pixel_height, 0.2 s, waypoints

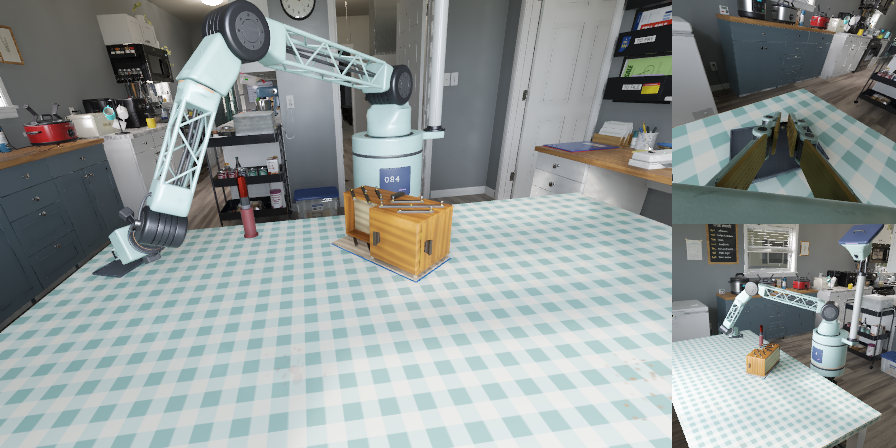R -650 403 829, -73 42 54, 60 0 80, 14. Base. Camera 430, -2 39 92, 100 6 0

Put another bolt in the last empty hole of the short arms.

R124251026500500500500 B500500500
